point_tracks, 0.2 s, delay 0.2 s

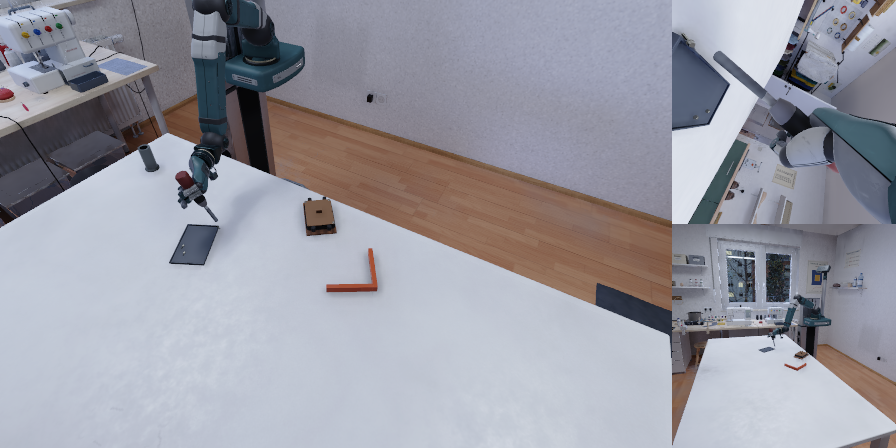R -429 -58 938, -70 64 -31, 65 40 -65, 0, tips 35 65 102, 20 40 64, 5 40 64. Base. Camera 780, 2 -70 -71
0: (208.6, 173.8, 0.975)
1: (170.1, 199.6, 0.944)
2: (172.8, 202.3, 0.931)
3: (0.035, 0.065, 0.102)
4: (0.020, 0.040, 0.064)
5: (0.005, 0.040, 0.064)
base: (0.000, 0.000, 0.000)

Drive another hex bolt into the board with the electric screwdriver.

0: (210.1, 176.0, 0.993)
1: (171.5, 200.4, 0.958)
2: (174.0, 202.8, 0.944)
3: (0.034, 0.066, 0.102)
4: (0.022, 0.049, 0.059)
5: (0.006, 0.045, 0.060)
